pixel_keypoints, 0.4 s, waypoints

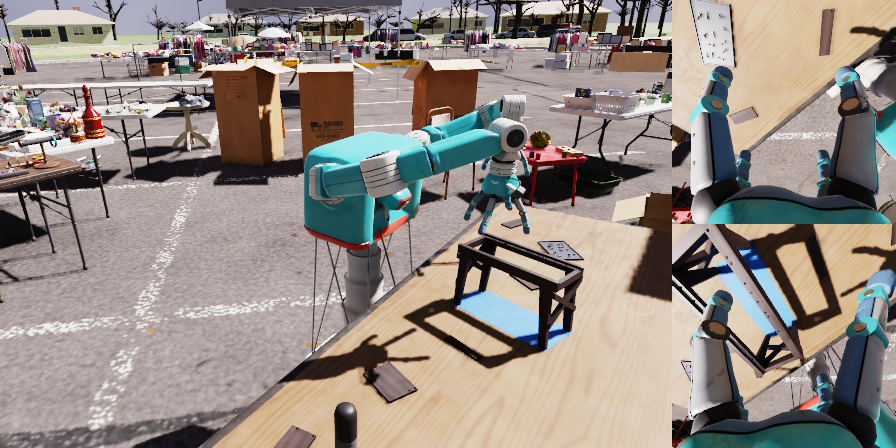R 388 -3 1130, 2 92 39, -79 -22 57, 126, tips 0 -73 123, 94 0 110, 0 72 123, -94 0 110. L 574 -184 1581, 2 93 38, -60 31 -74, 126, tips 0 73 123, 73 0 123, 0 -73 123, -73 0 123. Base. Camera 722, -2 -93 -38

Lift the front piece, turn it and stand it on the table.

R673438517698509545637506488t500500500i503500497r497500497 L671365502659426502674411502 B500500500
